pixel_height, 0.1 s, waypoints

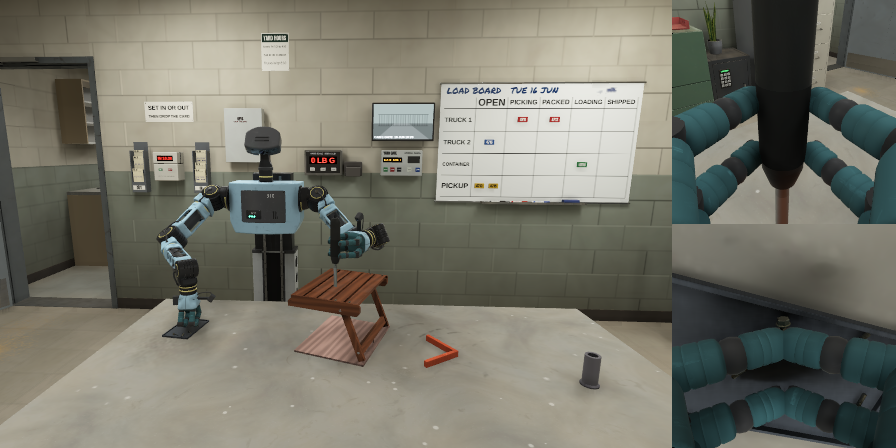R -515 621 1329, 0 100 0, 8 0 -100, 0, tips 19 -5 108, 19 5 108, -19 6 109, -19 -5 109. L 2 277 1128, -62 1 -78, -78 -1 62, 21, tips 19 19 130, 19 -18 130, -19 -19 130, -19 19 130. Base. Camera 625, 0 18 98, 100 0 0

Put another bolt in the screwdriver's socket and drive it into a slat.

R189325015500501499501t500504497i500494495m500493495r500506495 L328247349501501501486t500478491i499535479m499537478r499464479 B500499500
